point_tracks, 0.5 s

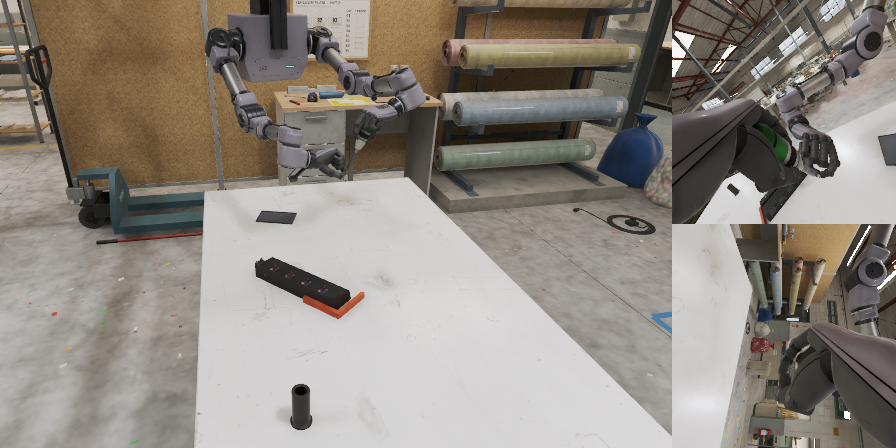R 36 -171 1627, 84 53 12, 30 -62 72, 0, tips 16 41 108, 21 51 110, 5 45 63, -12 43 56, -28 40 51. L 86 -297 1589, -44 86 25, 79 24 56, 29, tips 15 -20 124, 22 -64 125, 5 -64 125, -12 -43 56, -28 -40 51. Base. Camera 831, 2 -89 -45
0: (316.4, 155.0, 1.613)
1: (344.6, 175.5, 1.620)
2: (346.2, 172.3, 1.635)
3: (0.016, 0.041, 0.108)
4: (0.021, 0.051, 0.110)
5: (0.005, 0.045, 0.063)
6: (-0.012, 0.043, 0.056)
7: (-0.028, 0.040, 0.051)
10: (376.7, 103.0, 1.559)
11: (365.7, 138.2, 1.603)
12: (354.8, 133.2, 1.576)
13: (0.015, -0.020, 0.124)
14: (0.022, -0.064, 0.125)
15: (0.005, -0.064, 0.125)
16: (-0.012, -0.043, 0.056)
17: (-0.028, -0.040, 0.051)
base: (0.000, 0.000, 0.000)

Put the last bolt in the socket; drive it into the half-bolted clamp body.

0: (316.7, 153.8, 1.608)
1: (345.1, 174.4, 1.615)
2: (346.7, 171.2, 1.630)
3: (0.017, 0.046, 0.106)
4: (0.020, 0.045, 0.106)
5: (0.005, 0.045, 0.062)
10: (376.8, 102.7, 1.558)
11: (364.2, 137.1, 1.598)
12: (356.6, 133.7, 1.579)
13: (0.019, -0.053, 0.113)
14: (0.022, -0.049, 0.120)
15: (0.005, -0.048, 0.117)
17: (-0.027, -0.040, 0.051)
